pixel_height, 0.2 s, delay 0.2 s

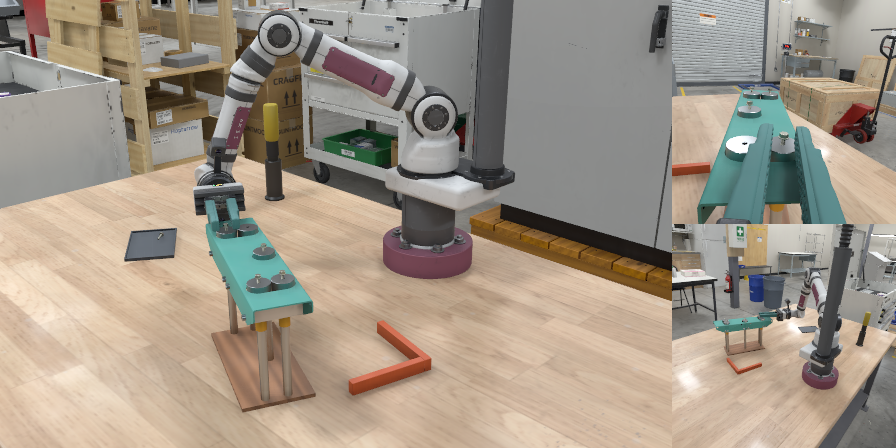R -174 411 1063, 22 -2 -98, -98 1 -22, 18. Camera 600, -1 36 93, 100 2 0

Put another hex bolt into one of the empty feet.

R223216198500500503500
